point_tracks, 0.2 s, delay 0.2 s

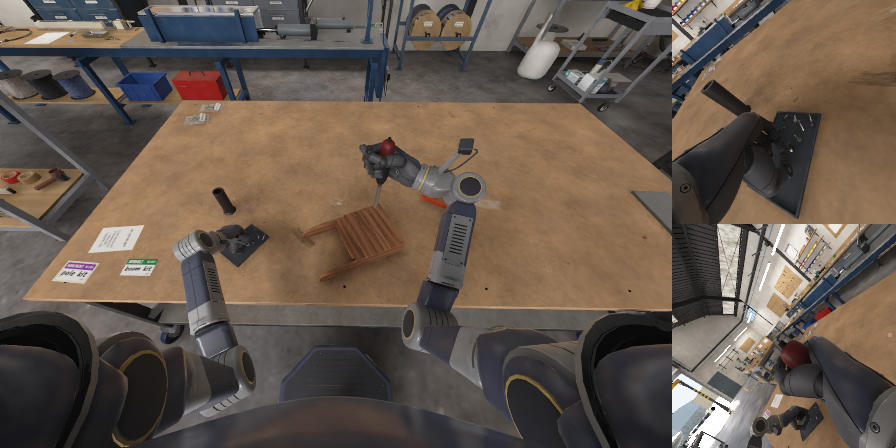R 47 -137 492, -97 17 -17, -23 -83 51, 0, tips 35 65 102, 20 38 68, 6 37 68, -9 32 65, -21 30 62. L -322 79 785, 10 57 82, 10 81 -57, 0, tips 18 -41 105, 19 -53 107, 7 -45 63, -10 -43 56, -22 -42 51. Base. Head 0 55. Camera 699, 0 -57 -82
0: (406.4, 154.2, 0.512)
1: (357.6, 163.9, 0.487)
2: (355.1, 157.6, 0.497)
3: (0.035, 0.065, 0.102)
4: (0.020, 0.038, 0.068)
5: (0.006, 0.037, 0.068)
6: (-0.009, 0.032, 0.065)
7: (-0.021, 0.030, 0.062)
10: (225.9, 226.7, 0.687)
11: (242.6, 248.1, 0.779)
12: (243.4, 243.1, 0.791)
13: (0.018, -0.041, 0.105)
14: (0.019, -0.053, 0.107)
15: (0.007, -0.045, 0.063)
16: (-0.010, -0.043, 0.056)
17: (-0.022, -0.042, 0.051)
base: (0.000, 0.000, 0.000)
head: (-0.001, 0.958)

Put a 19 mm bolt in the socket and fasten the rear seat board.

0: (406.4, 153.9, 0.512)
1: (357.5, 163.8, 0.487)
2: (354.9, 157.5, 0.497)
3: (0.034, 0.074, 0.096)
4: (0.021, 0.046, 0.055)
5: (0.006, 0.043, 0.055)
6: (-0.010, 0.041, 0.052)
7: (-0.021, 0.039, 0.048)
10: (223.3, 232.4, 0.680)
11: (241.2, 252.4, 0.774)
12: (240.7, 247.6, 0.785)
13: (0.018, -0.044, 0.104)
14: (0.020, -0.050, 0.105)
15: (0.007, -0.044, 0.063)
17: (-0.021, -0.041, 0.051)
